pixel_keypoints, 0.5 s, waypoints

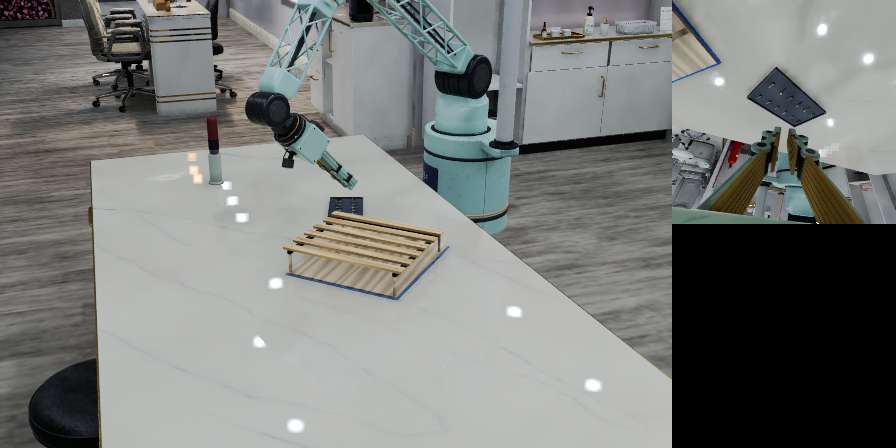R 29 -121 2165, 59 48 65, -58 -31 75, 14. Base. Camera 786, -1 -93 -38

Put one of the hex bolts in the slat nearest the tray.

R474407509512434497508428498
